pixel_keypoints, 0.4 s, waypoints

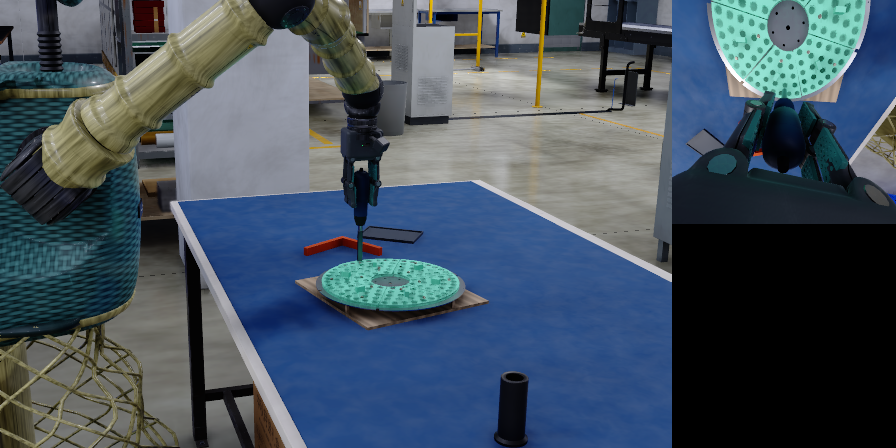R 53 -60 1895, -1 96 29, -96 7 -27, 34. Base. Camera 646, 0 -96 -27

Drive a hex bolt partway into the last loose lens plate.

R525377501533458500514460501
